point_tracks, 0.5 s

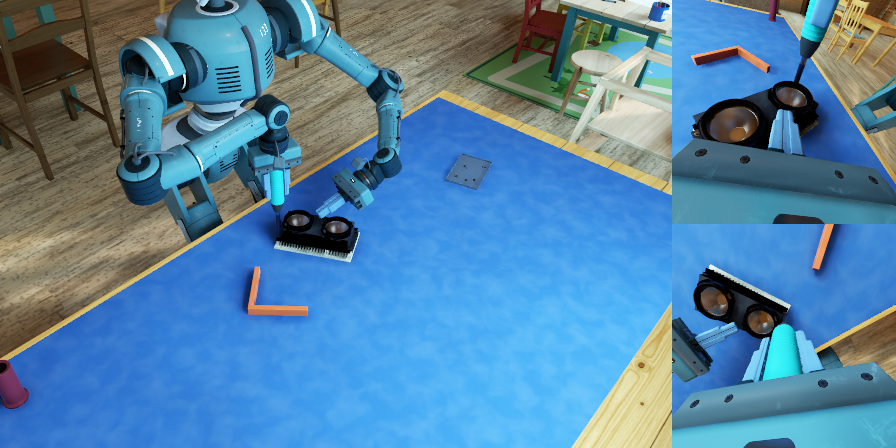R -139 -77 1461, -1 77 64, -90 27 -34, 34. L -35 -30 1555, -79 60 -11, -51 -56 65, 0. Base. Camera 1056, 2 -76 -65
0: (272.8, 146.3, 1.383)
1: (286.2, 186.9, 1.470)
2: (264.7, 192.7, 1.452)
10: (358.9, 182.4, 1.568)
11: (318.8, 208.8, 1.562)
12: (322.8, 213.2, 1.549)
base: (0.000, 0.000, 0.000)

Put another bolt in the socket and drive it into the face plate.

0: (271.4, 133.8, 1.362)
1: (278.2, 177.5, 1.442)
2: (270.1, 179.6, 1.435)
10: (358.8, 183.6, 1.572)
11: (318.9, 210.3, 1.566)
12: (322.9, 214.8, 1.553)
